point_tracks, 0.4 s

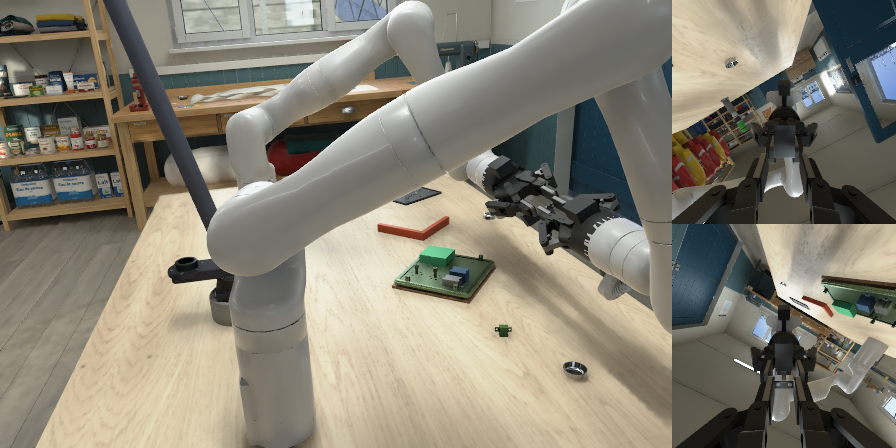R 352 -21 884, -16 -33 93, -82 57 6, 20. L 343 -40 935, 16 33 -93, 82 -57 -6, 34. Camera 1265, -7 -94 -34
0: (600.3, 236.1, 0.772)
1: (565.5, 202.6, 0.882)
2: (544.3, 217.0, 0.885)
10: (505.7, 181.0, 1.047)
11: (550.6, 190.3, 0.934)
12: (523.7, 208.5, 0.937)

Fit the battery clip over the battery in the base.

0: (600.3, 236.1, 0.772)
1: (564.0, 203.7, 0.882)
2: (545.8, 215.9, 0.885)
10: (506.4, 181.2, 1.043)
11: (551.6, 190.6, 0.930)
12: (524.6, 208.9, 0.934)
